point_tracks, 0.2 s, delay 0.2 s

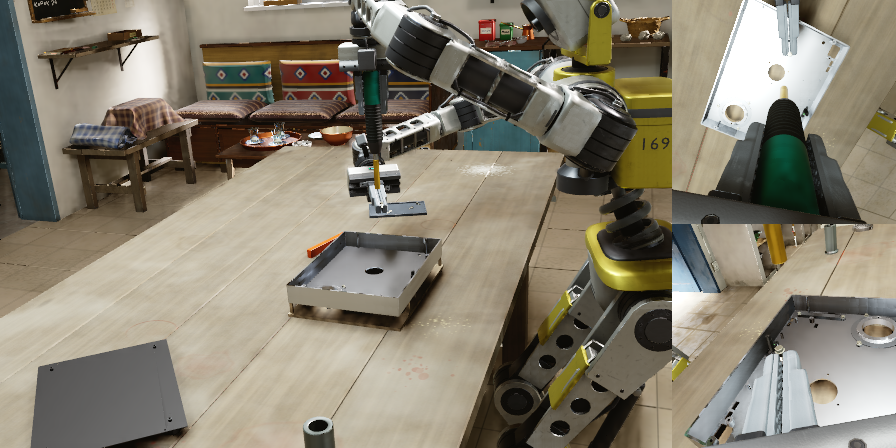R 93 -37 1529, 12 60 -79, -99 9 -8, 2. L 70 -221 1402, 7 94 35, 98 0 -21, 31. Base. Camera 647, -7 -94 -34
0: (370.9, 173.4, 1.624)
1: (385.0, 204.8, 1.530)
2: (374.7, 205.7, 1.529)
10: (368.4, 42.1, 1.361)
11: (385.4, 106.1, 1.397)
12: (358.8, 107.0, 1.408)
base: (0.000, 0.000, 0.000)

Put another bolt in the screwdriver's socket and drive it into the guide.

0: (370.6, 174.2, 1.620)
1: (384.0, 204.5, 1.524)
2: (374.5, 205.4, 1.523)
10: (368.5, 41.5, 1.361)
11: (377.3, 105.8, 1.400)
12: (366.9, 106.1, 1.404)
base: (0.000, 0.000, -0.001)
